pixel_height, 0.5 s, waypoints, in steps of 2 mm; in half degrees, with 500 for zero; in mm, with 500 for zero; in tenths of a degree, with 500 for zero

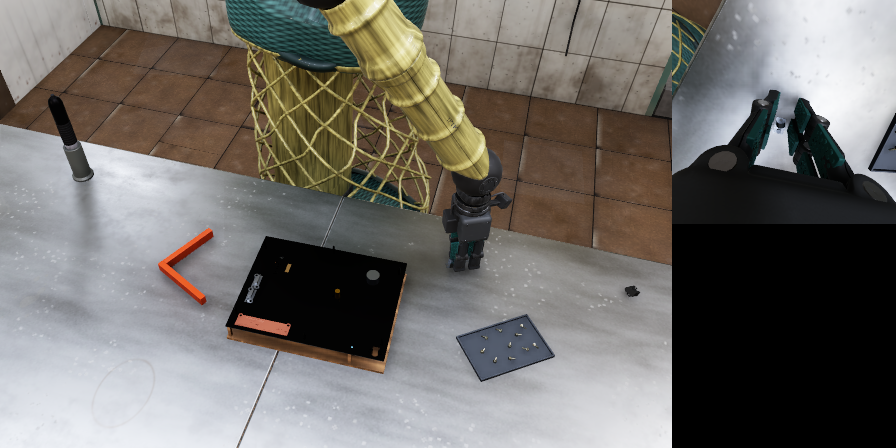R 254 977 833, 5 100 1, 14 0 -99, 23. Base. Camera 1762, 0 73 69, 100 0 0

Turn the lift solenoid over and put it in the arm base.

R463256391500500500477 B500500500
